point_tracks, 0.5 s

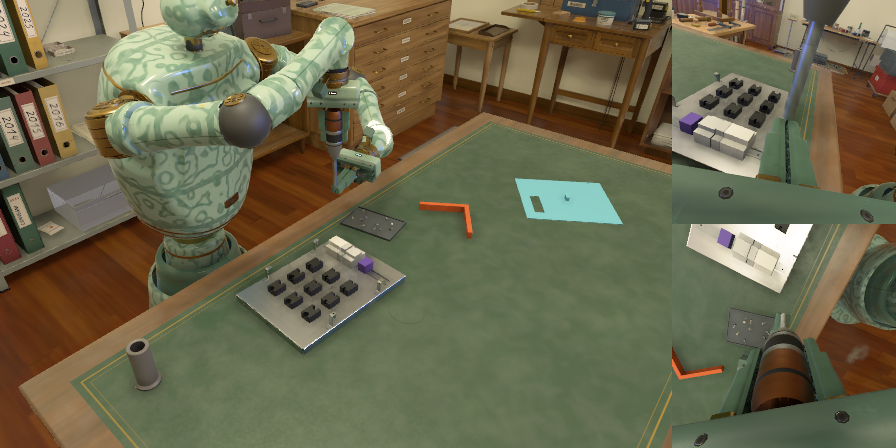R -4 -200 1164, 1 83 56, -99 -5 9, 38. L 4 -88 1250, -52 63 -58, -85 -30 44, 1. Base. Camera 775, -1 -82 -57
0: (332.5, 82.0, 1.097)
1: (346.1, 134.7, 1.162)
2: (320.6, 133.9, 1.167)
10: (361.0, 158.9, 1.319)
11: (333.0, 185.4, 1.255)
12: (340.4, 187.7, 1.245)
base: (0.000, 0.000, 0.000)

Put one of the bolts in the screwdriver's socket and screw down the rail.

0: (332.6, 81.8, 1.096)
1: (343.5, 134.3, 1.162)
2: (322.4, 133.5, 1.166)
10: (361.0, 158.8, 1.319)
11: (333.3, 185.4, 1.254)
12: (340.3, 187.6, 1.245)
